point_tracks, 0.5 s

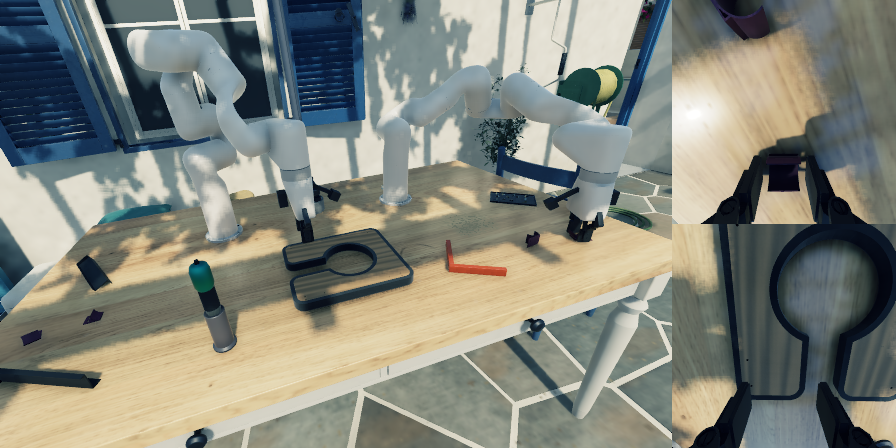R -85 15 817, 9 89 46, 29 42 -86, 64. L 689 16 850, 8 89 45, 14 -46 88, 44. Camera 487, -8 -89 -46
0: (297.2, 186.9, 0.762)
1: (300.7, 222.0, 0.854)
2: (306.8, 235.5, 0.781)
10: (591.9, 188.7, 0.795)
11: (572.7, 223.4, 0.877)
12: (585.4, 234.2, 0.822)

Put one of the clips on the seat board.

0: (251.0, 200.9, 0.707)
1: (259.8, 238.7, 0.789)
2: (262.2, 250.6, 0.734)
10: (592.0, 189.0, 0.795)
11: (576.8, 227.1, 0.859)
12: (580.9, 230.6, 0.841)
